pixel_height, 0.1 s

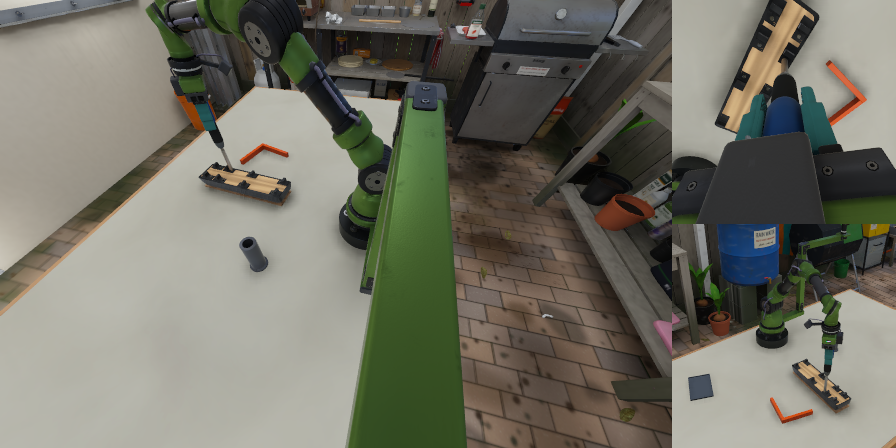R -362 321 624, -5 100 -1, -39 0 92, 35. Camera 540, 0 78 62, 100 0 0

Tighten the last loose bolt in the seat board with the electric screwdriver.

R208121218500500500465
